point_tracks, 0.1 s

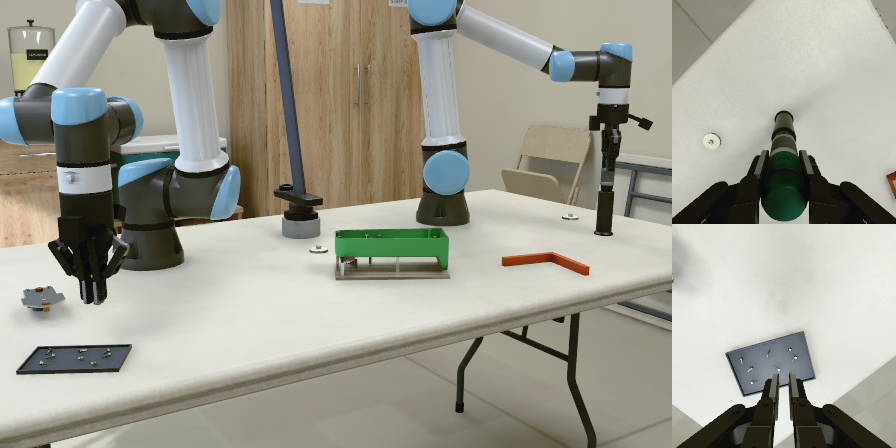R -369 96 1152, 0 98 22, 98 4 -21, 10. L 697 -156 1931, 1 98 22, -16 22 -96, 33. Camera 452, 0 -98 -21
0: (86.2, 208.8, 1.125)
1: (83.2, 285.5, 1.155)
2: (101.2, 286.8, 1.148)
10: (611.5, 114.3, 1.905)
11: (610.3, 163.1, 1.905)
12: (606.4, 160.3, 1.956)

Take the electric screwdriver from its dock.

0: (61.1, 213.2, 1.098)
1: (57.8, 291.7, 1.127)
2: (75.9, 293.2, 1.120)
10: (611.6, 114.3, 1.904)
11: (609.9, 162.9, 1.910)
12: (606.7, 160.5, 1.951)
